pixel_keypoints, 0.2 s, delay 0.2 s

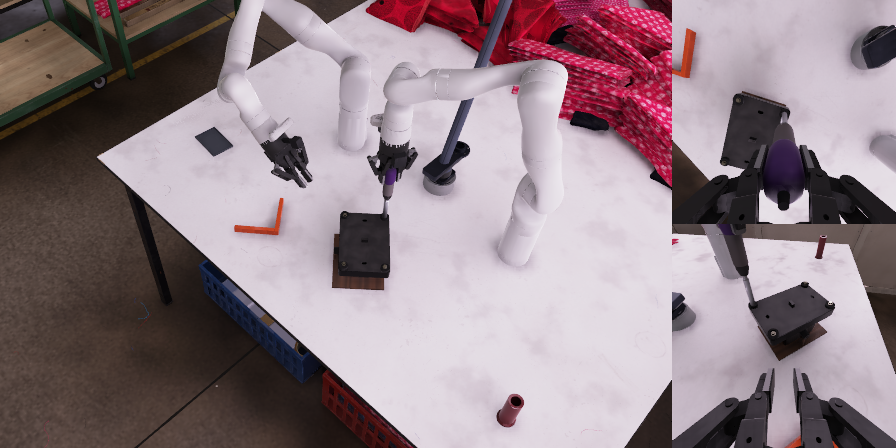R -93 -131 1862, 59 75 28, -56 64 -53, 21. L 144 -131 1769, -3 63 78, 96 -20 19, 34. Camera 1573, 3 -63 -78

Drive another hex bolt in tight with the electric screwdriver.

R440379500 L557379502560426501546429502
